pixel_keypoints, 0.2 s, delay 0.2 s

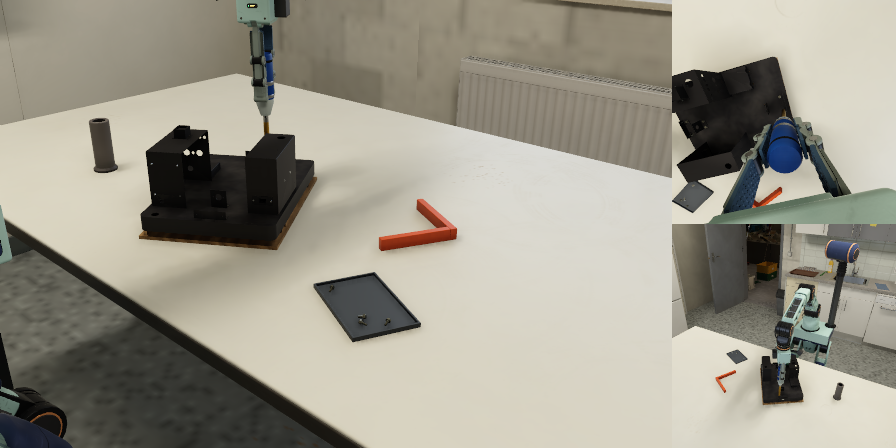R -133 -255 1331, 1 91 42, 18 -41 89, 36. Base. Camera 514, 0 -91 -42

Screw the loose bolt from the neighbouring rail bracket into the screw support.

R424190498426291510429287486 B500500500
